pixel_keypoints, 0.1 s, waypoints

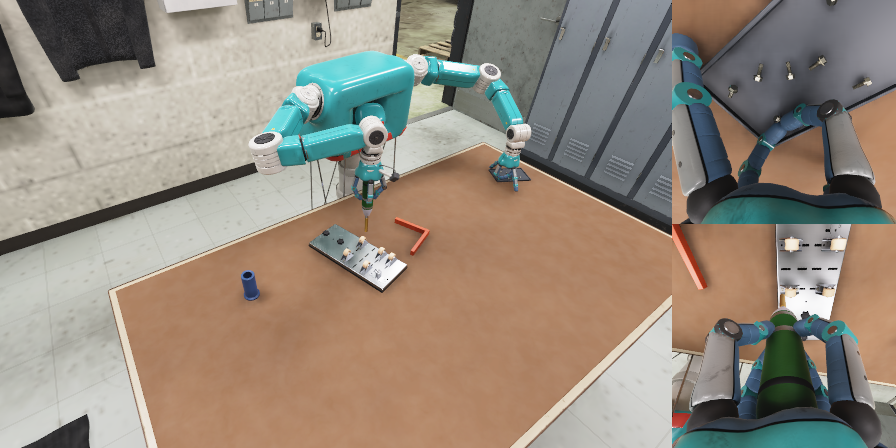R 97 -85 1158, -2 77 63, -100 3 -6, 28, tips 0 -21 121, 22 0 122, 0 20 123, -19 0 122. L 714 -192 1609, 0 76 65, 97 -17 20, 0, tips 0 5 110, 90 0 113, 0 -6 110, -91 0 113. Base. Camera 895, 0 -76 -65

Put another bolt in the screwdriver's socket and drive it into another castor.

R533405499536457499525456500t500531479i457498461m501457462r541498464 L673395501667431502661432500t500496497i494500504m500509494r506500504 B500500500
